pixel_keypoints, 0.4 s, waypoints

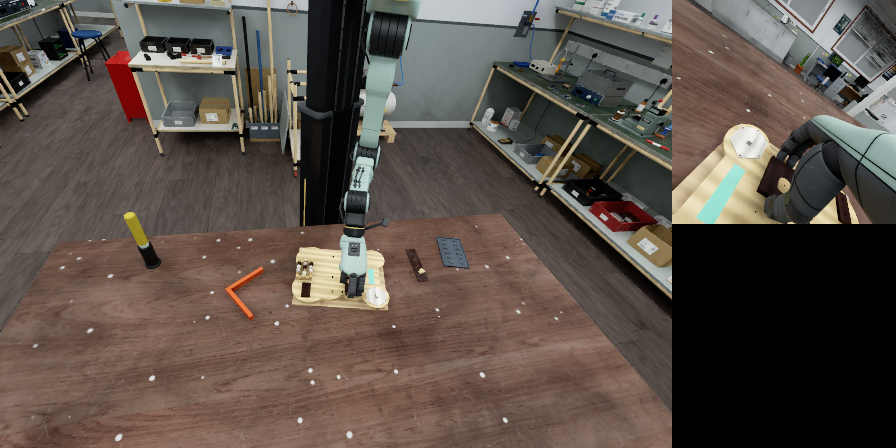R 57 190 969, -8 75 66, -4 66 -75, 53, tips 19 16 149, 31 87 150, 8 89 149, -14 51 68. Base. Camera 1592, 9 -73 -68

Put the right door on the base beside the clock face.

R521551499516577493516600505t501509500i499493499m500499500r500499500 B500500500
